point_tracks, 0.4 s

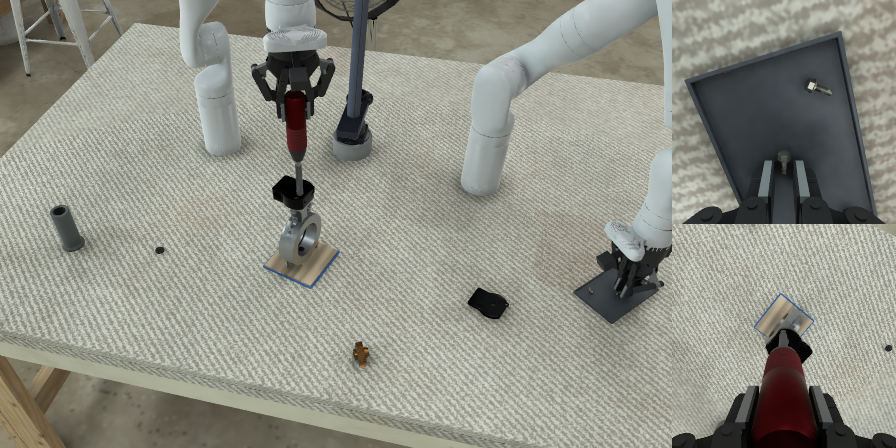R -68 -197 1033, 0 72 70, -99 11 -12, 35. L 582 122 1243, 0 71 70, -31 -67 68, 13. Camera 989, 0 -71 -70
0: (290.8, 38.3, 0.949)
1: (310.4, 103.6, 1.036)
2: (277.7, 106.4, 1.029)
10: (645.7, 242.7, 1.159)
11: (619.6, 277.9, 1.254)
12: (629.8, 290.0, 1.232)

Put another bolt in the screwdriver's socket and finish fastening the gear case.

0: (290.7, 37.5, 0.948)
1: (307.3, 103.2, 1.034)
2: (280.8, 105.4, 1.029)
10: (645.6, 243.1, 1.159)
11: (620.0, 278.9, 1.254)
12: (629.1, 289.7, 1.234)
